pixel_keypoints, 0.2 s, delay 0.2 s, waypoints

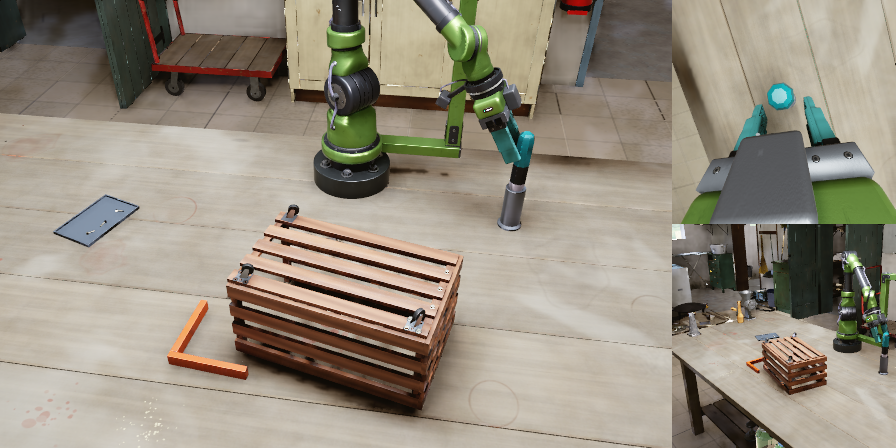R 332 -144 1214, 47 79 40, -30 57 -77, 54. Camera 805, -1 -79 -61

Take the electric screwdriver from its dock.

R651306501677374501673402501
